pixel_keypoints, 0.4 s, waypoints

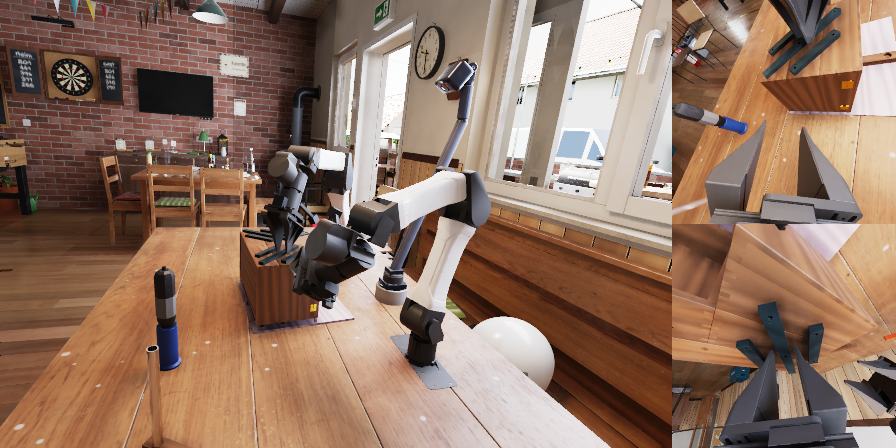R -137 64 915, -26 94 -23, 91 15 -38, 27. L -76 99 761, -67 42 61, 73 49 47, 44. Camera 483, 7 -97 -24

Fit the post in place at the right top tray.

R460472500440533499454538502 L491536477458597431439568455
